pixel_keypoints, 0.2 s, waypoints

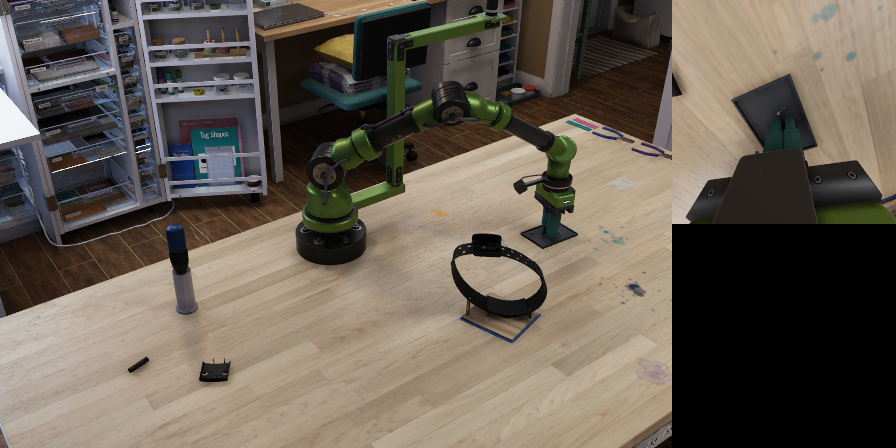R 518 18 1848, 3 86 52, 30 48 -82, 6. Camera 1757, -3 -86 -52

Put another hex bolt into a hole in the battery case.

R718440497709502496714508499
